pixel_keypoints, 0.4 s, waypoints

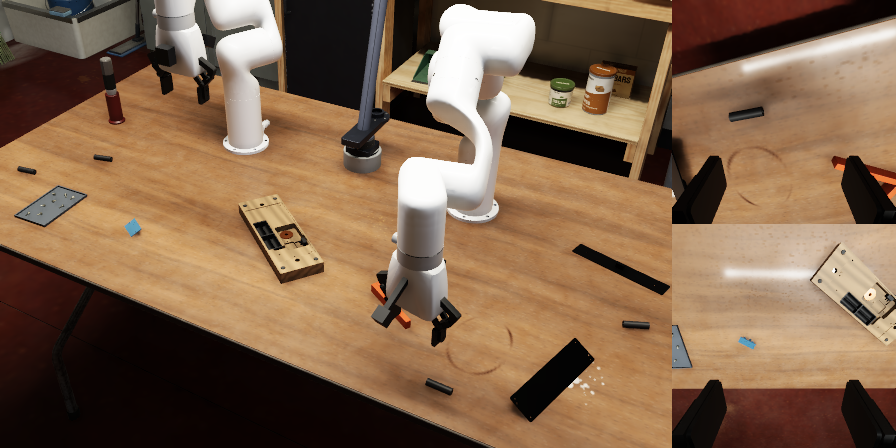R -322 -282 1622, 0 81 58, 88 28 -39, 89. L 139 175 1327, 2 81 59, -74 -38 56, 89. Camera 1049, 0 -81 -58

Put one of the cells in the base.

R343222500330294500370310500 L598595498565657493621690504
